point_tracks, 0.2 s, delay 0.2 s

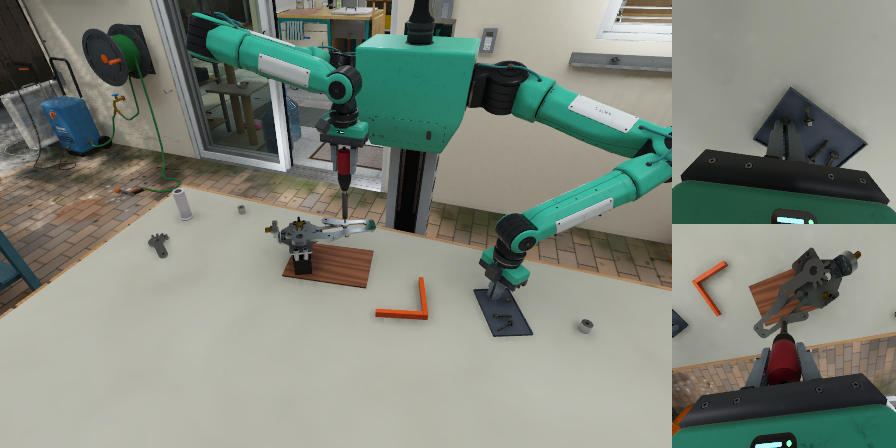R 22 -148 931, 2 80 60, -93 -21 31, 37. L 421 186 948, 2 79 61, 45 53 -72, 5. Base. Camera 1510, -3 -79 -61
0: (343.0, 121.9, 0.858)
1: (353.7, 168.1, 0.922)
2: (333.4, 164.7, 0.940)
10: (505.2, 259.8, 0.875)
11: (496.6, 296.0, 0.939)
12: (489.5, 289.8, 0.957)
base: (0.000, 0.000, 0.000)

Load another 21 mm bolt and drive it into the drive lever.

0: (343.0, 124.4, 0.863)
1: (347.1, 169.1, 0.932)
2: (339.9, 167.9, 0.938)
10: (505.3, 259.8, 0.875)
11: (496.0, 295.4, 0.941)
12: (490.2, 290.3, 0.955)
